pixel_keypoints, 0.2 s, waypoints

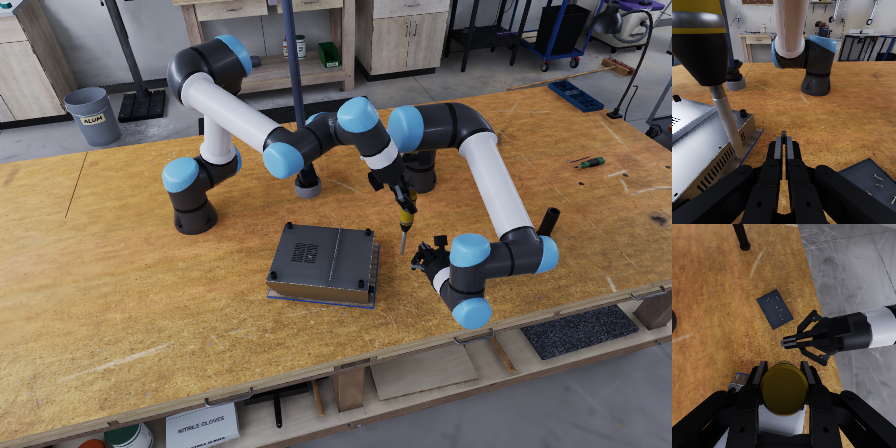R 181 -57 1026, 50 62 61, 5 68 -73, 36. L 243 72 1124, -17 -42 89, 98 -14 12, 3. Camera 999, -2 -73 -69

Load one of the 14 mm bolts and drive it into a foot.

R551413500569455496572473503 L611585522589545512579551506
